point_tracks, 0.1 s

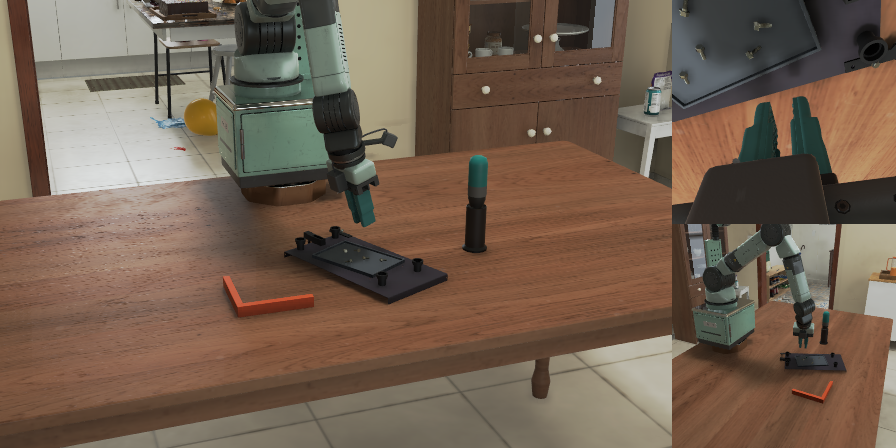R 53 -14 1771, 23 85 48, -55 -29 78, 15. Camera 685, -1 -94 -35
0: (348.4, 160.7, 1.713)
1: (368.0, 218.4, 1.757)
2: (357.4, 213.2, 1.784)

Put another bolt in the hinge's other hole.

0: (344.7, 169.6, 1.685)
1: (373.4, 223.0, 1.733)
2: (363.3, 217.6, 1.762)
